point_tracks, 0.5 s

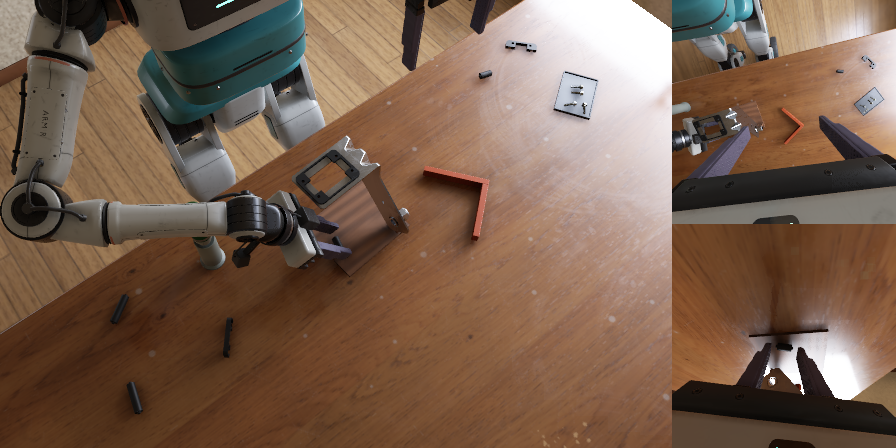R 2 32 1156, 54 16 83, -40 -81 42, 47. L 172 -290 973, 0 46 89, 83 -49 26, 128. Base. Camera 1828, 0 -46 -89
0: (298.5, 230.4, 1.057)
1: (343.2, 254.6, 1.142)
2: (328.8, 225.2, 1.170)
10: (456.5, -20.5, 0.866)
11: (479.0, 21.9, 0.992)
12: (406.1, 60.7, 0.954)
base: (0.000, 0.000, 0.000)

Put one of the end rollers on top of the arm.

0: (298.6, 230.6, 1.058)
1: (342.8, 253.6, 1.144)
2: (329.6, 226.7, 1.170)
10: (456.5, -20.6, 0.866)
11: (479.0, 21.8, 0.992)
12: (406.0, 60.7, 0.954)
